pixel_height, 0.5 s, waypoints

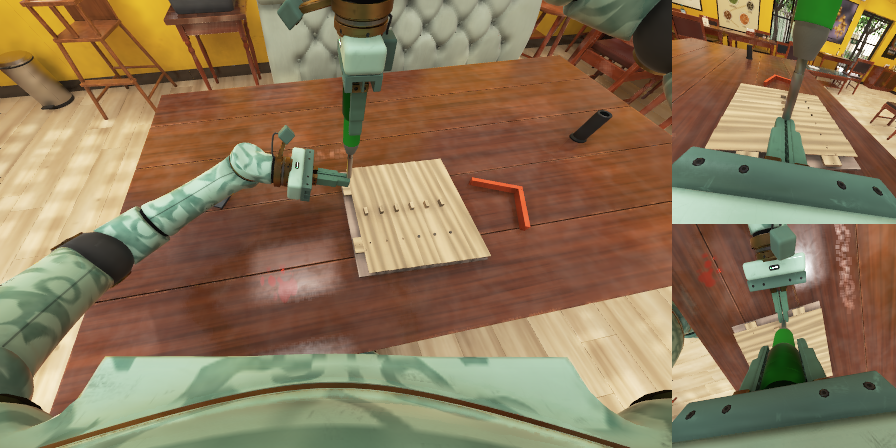R 30 237 341, 0 100 -1, -8 1 100, 37. L 18 389 340, 98 21 0, 0 1 -100, 2. Base. Head 0 60. Camera 498, 0 87 50, 100 0 0

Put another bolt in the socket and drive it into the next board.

R353118261500479500483 L343179109500500500499 B500500500
